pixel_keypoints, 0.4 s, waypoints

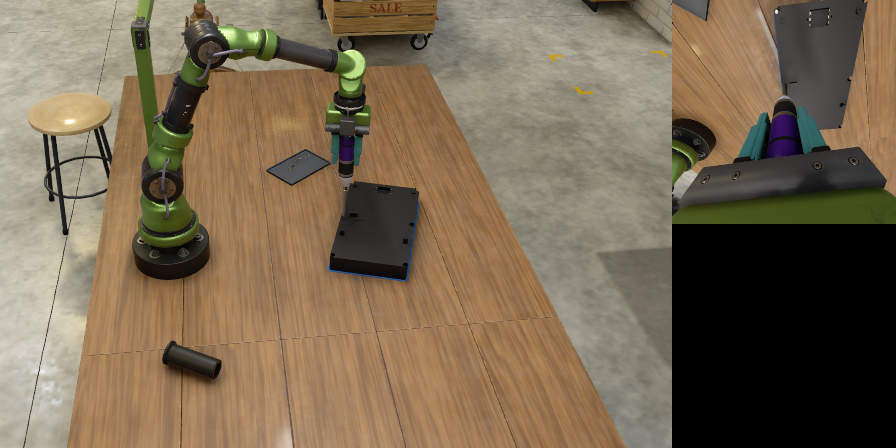R 23 -149 1736, -5 83 56, 100 8 -4, 38. Camera 1902, 3 -79 -61

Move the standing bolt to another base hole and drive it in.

R512325499498397499520399499
